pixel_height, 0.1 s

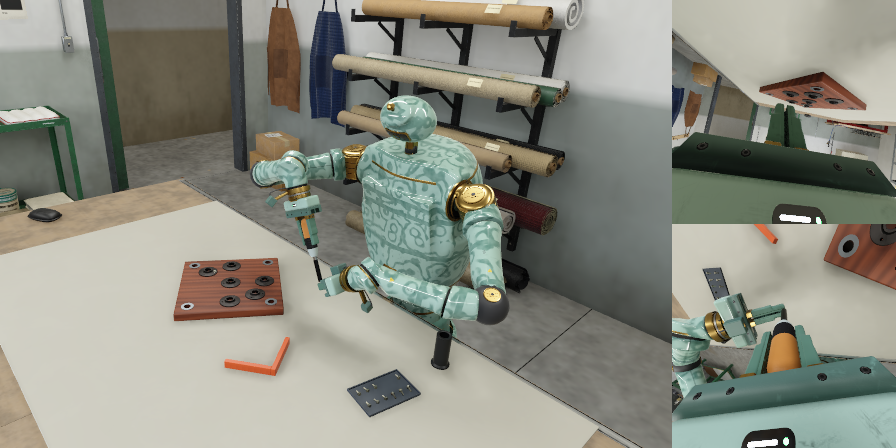R -47 633 1265, 27 91 -32, -60 41 69, 31. L -6 748 1218, -55 55 63, -76 0 -65, 3. Base. Camera 863, 2 42 91, 100 -4 0

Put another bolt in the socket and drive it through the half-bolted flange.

R310240228500501500469 L322283119501500501498
